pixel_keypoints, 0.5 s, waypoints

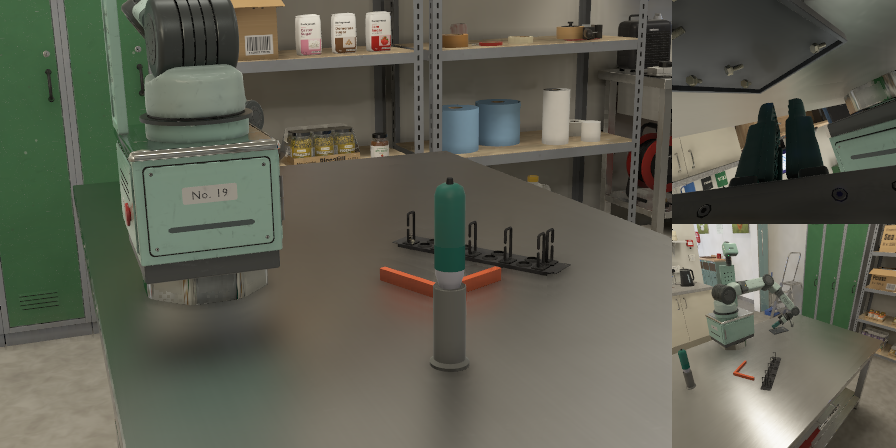R -259 -45 1739, -28 78 -56, 86 -6 -51, 10. Camera 449, -3 -96 -26

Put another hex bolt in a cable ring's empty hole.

R381404509353469505364470509
